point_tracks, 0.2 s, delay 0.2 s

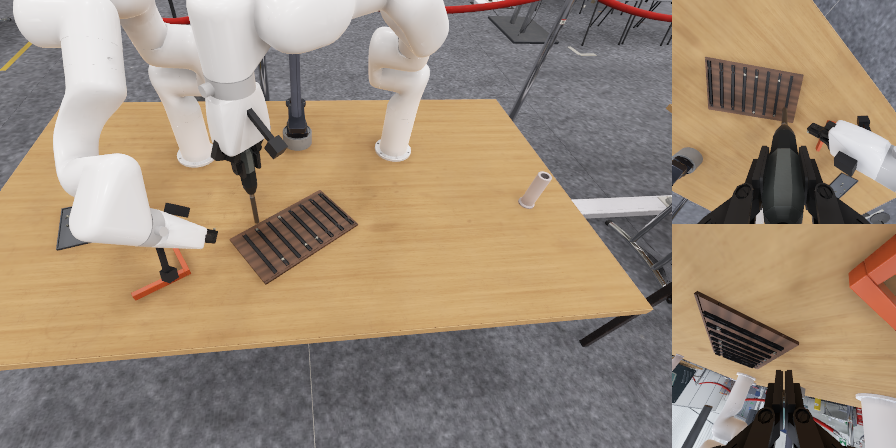R -303 28 810, 38 13 91, -90 -16 40, 2. L -173 -122 665, -5 63 77, -64 58 -51, 30. Camera 1514, 6 -64 -77
0: (163.0, 228.8, 0.700)
1: (209.5, 235.6, 0.805)
2: (202.6, 234.0, 0.814)
10: (234.2, 103.5, 0.572)
11: (234.9, 165.8, 0.652)
12: (254.8, 153.4, 0.677)

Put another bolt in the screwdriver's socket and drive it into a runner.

0: (197.9, 242.2, 0.698)
1: (239.4, 241.3, 0.805)
2: (232.9, 237.8, 0.812)
10: (234.2, 103.0, 0.571)
11: (240.9, 161.6, 0.659)
12: (249.0, 156.6, 0.669)
